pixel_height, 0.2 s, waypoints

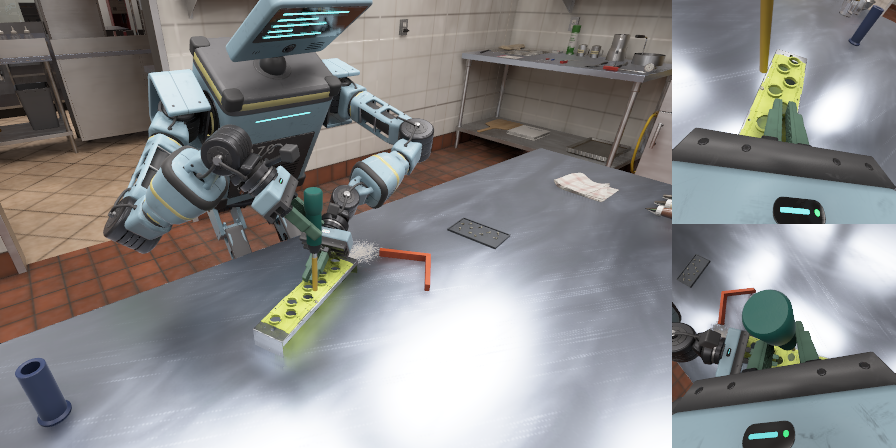R -39 377 649, 71 71 -5, -6 0 -100, 29. L -56 536 709, -36 45 -82, -92 0 40, 7. Base. Camera 601, 0 49 87, 100 0 0

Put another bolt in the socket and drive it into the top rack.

R314221235500500500471 L311270074501500500501 B500500500
